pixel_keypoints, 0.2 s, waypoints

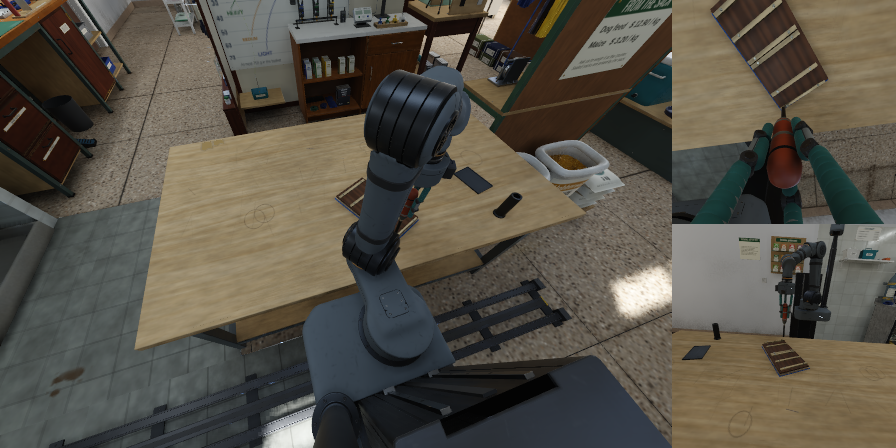R 218 -52 692, 0 56 83, 62 -65 43, 33. Base. Camera 751, 0 -56 -83

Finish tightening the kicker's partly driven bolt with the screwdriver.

R582432503568477513571471492 B500500500
